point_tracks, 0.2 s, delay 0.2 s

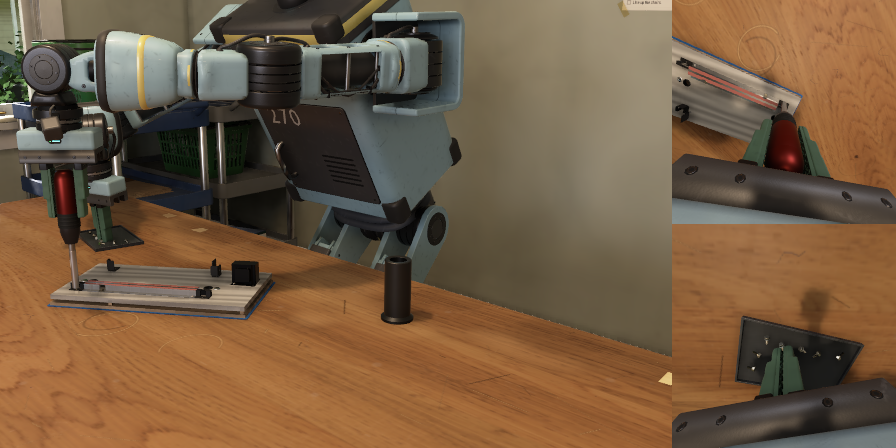R -461 22 1436, 5 94 33, -87 -13 47, 2. L -406 -23 1090, 0 97 26, -100 1 -1, 33. Base. Camera 409, 0 -97 -26
0: (94.5, 176.0, 1.396)
1: (107.8, 234.7, 1.431)
2: (100.0, 233.2, 1.441)
10: (58.9, 128.5, 1.059)
11: (49.6, 207.8, 1.090)
12: (84.4, 207.6, 1.090)
base: (0.000, 0.000, 0.000)

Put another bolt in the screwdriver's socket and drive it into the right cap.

0: (94.3, 176.1, 1.395)
1: (107.9, 234.8, 1.430)
2: (99.6, 233.3, 1.441)
10: (59.1, 131.0, 1.060)
11: (53.3, 210.2, 1.091)
12: (81.5, 210.0, 1.091)
